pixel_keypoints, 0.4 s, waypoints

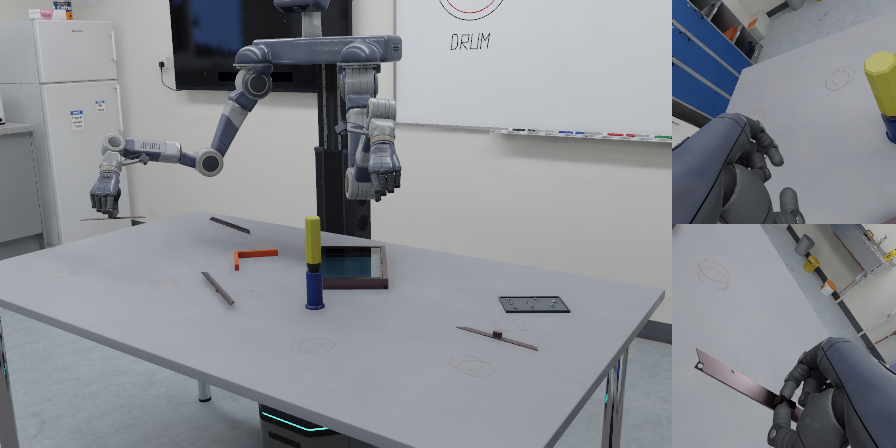R -669 -15 2080, 3 98 18, 3 18 -98, 0, tips 18 35 106, 19 54 108, 6 43 70, -10 41 62, -21 40 56. L 102 -55 1685, 3 97 24, 2 -24 97, 13, tips 18 -27 106, 17 -67 108, 6 -44 74, -10 -40 66, -21 -39 60. Base. Camera 602, -2 -97 -24

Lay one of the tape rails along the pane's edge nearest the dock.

R274432500279490500277492500t501503499i501498499m500500501r500500501l500500501 L540392500540463502541468498t500500500i500500500m500500500l500500500 B501606499
